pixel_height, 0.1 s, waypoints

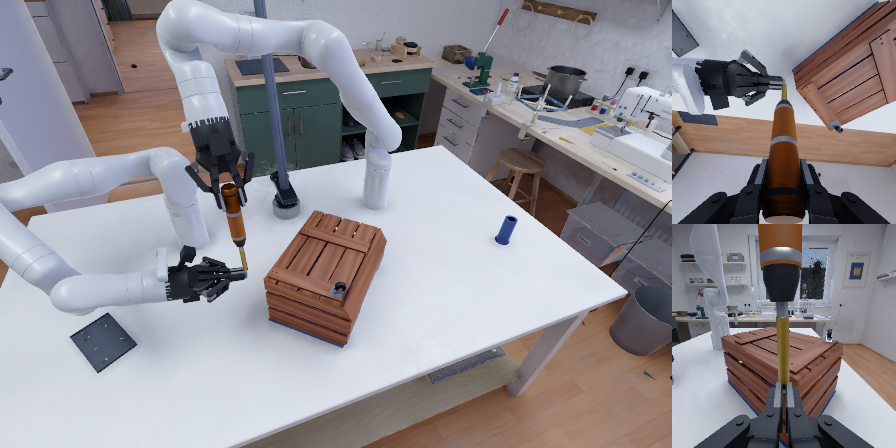R -219 626 554, 92 16 35, 36 0 -93, 2. L -198 410 565, 23 87 -43, 88 0 48, 31. Camera 807, 2 64 77, 100 -3 0

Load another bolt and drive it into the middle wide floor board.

R235273183500500500499 L230196397502500500470
